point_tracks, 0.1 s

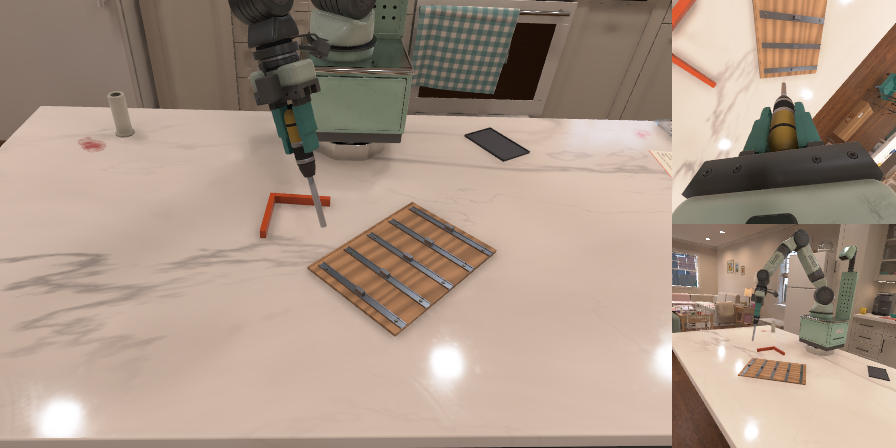R -56 -127 794, 24 91 34, 78 3 -62, 31. Camera 649, 4 -78 -62
0: (279.4, 66.8, 0.753)
1: (288.5, 144.3, 0.809)
2: (311.8, 142.1, 0.778)

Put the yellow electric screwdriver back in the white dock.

0: (257.1, 48.6, 0.768)
1: (273.7, 125.0, 0.816)
2: (281.3, 124.4, 0.802)
